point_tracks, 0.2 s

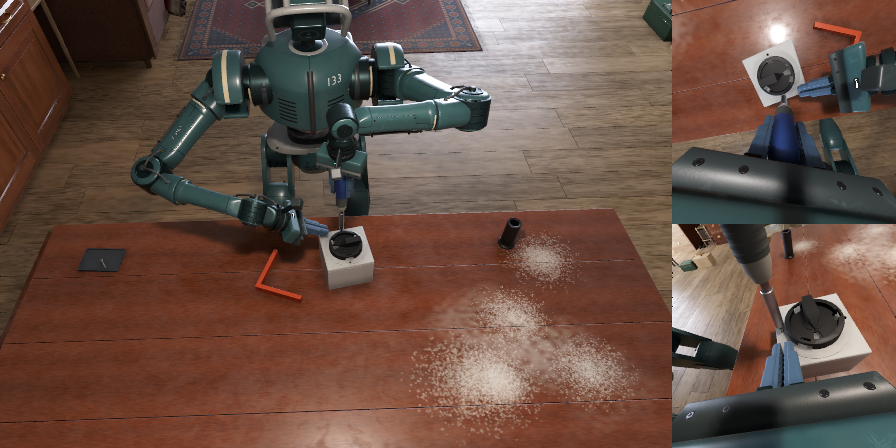R -35 17 1293, 81 22 55, 22 75 -63, 4. L 14 -85 1192, 1 65 76, -93 -28 24, 29. Base. Camera 1121, -1 -64 -77
0: (283.0, 219.1, 1.227)
1: (320.9, 226.0, 1.300)
2: (322.7, 232.6, 1.286)
10: (340.7, 151.9, 1.101)
11: (331.3, 186.1, 1.198)
12: (349.9, 191.3, 1.187)
base: (0.000, 0.000, 0.000)

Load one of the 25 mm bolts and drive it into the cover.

0: (283.0, 219.1, 1.227)
1: (320.7, 225.5, 1.301)
2: (322.8, 233.1, 1.285)
10: (340.6, 153.6, 1.105)
11: (336.7, 189.0, 1.199)
12: (344.4, 191.2, 1.194)
